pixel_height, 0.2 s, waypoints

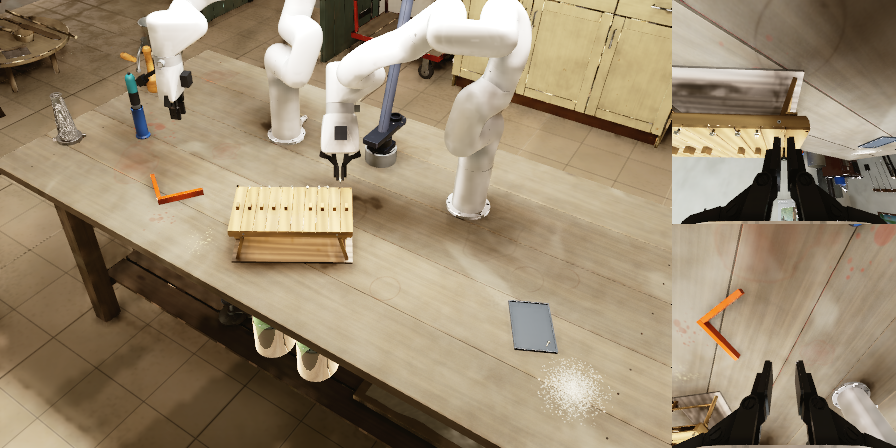R -460 926 1584, 0 100 0, 19 0 98, 24. L 15 969 1336, 0 84 -54, 100 1 2, 6. Camera 1126, 0 65 76, 100 0 0

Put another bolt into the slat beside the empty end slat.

L338173147500503500494
